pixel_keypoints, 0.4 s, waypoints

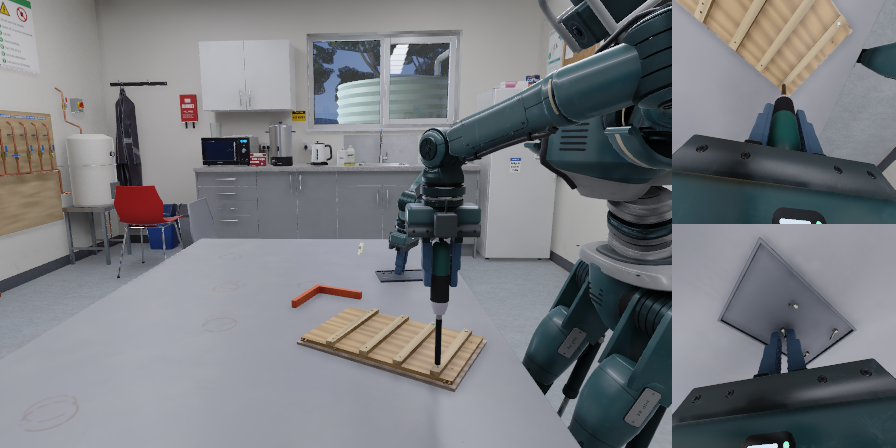R 193 138 1316, -12 96 27, -56 16 -81, 9. L 169 88 708, 2 98 19, 100 0 -8, 30. Base. Camera 404, -1 -98 -19

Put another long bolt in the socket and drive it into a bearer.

R563510508564566503558570498 L605477500609584503597585500 B500500500
